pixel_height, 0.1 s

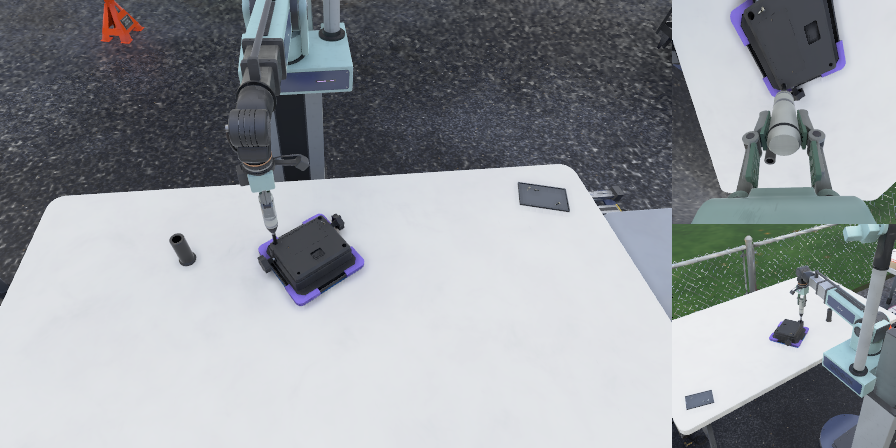R -163 716 607, 1 100 0, 24 0 -97, 33. Base. Camera 949, 0 79 61, 100 0 0

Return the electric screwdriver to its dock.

R267205229500500500490
